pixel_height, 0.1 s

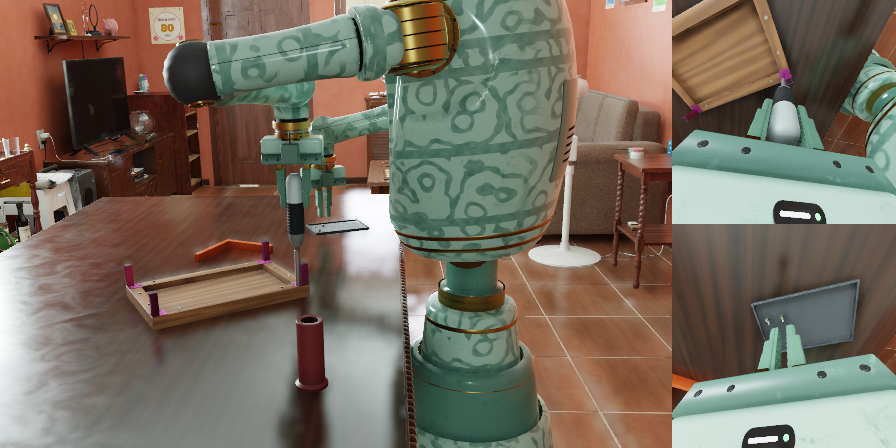R -43 437 1778, 0 100 -1, 95 1 32, 9. L -85 287 1270, 0 100 2, 100 0 -7, 32. Base. Camera 483, -1 26 97, 100 3 0

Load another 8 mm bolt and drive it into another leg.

R323211046500500500501 L294202191500500500490 B500500500
